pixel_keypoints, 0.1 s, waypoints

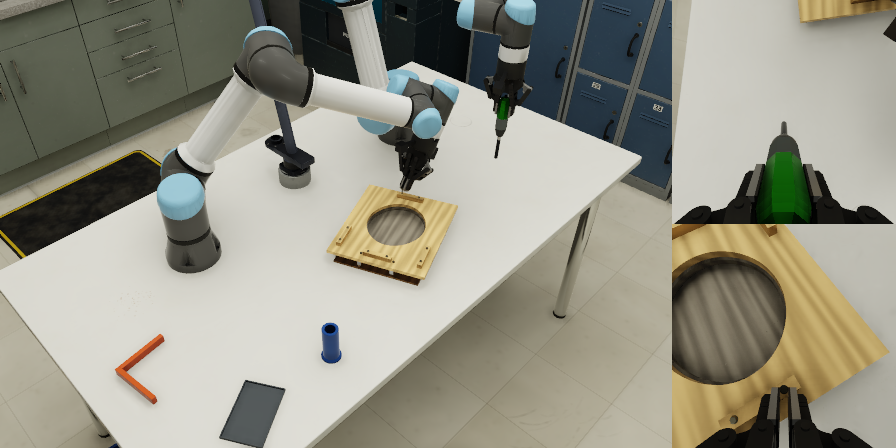R 204 -121 1842, -34 88 33, -59 -47 66, 6. L 467 -324 1780, 2 76 65, -85 -33 41, 30. Camera 1202, -3 -76 -65

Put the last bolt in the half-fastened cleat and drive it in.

R586381501572440503568436500 L673265501659322499673327501
